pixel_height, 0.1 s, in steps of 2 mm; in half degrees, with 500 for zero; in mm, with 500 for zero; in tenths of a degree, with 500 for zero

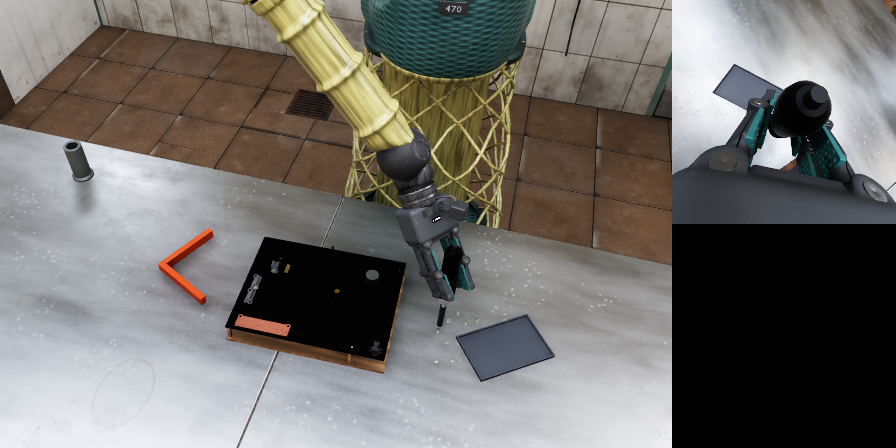R 188 845 661, 36 76 -54, -84 2 -54, 29. Base. Camera 1762, 0 73 69, 100 0 0

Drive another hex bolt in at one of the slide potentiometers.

R449283458500500500471 B500500500
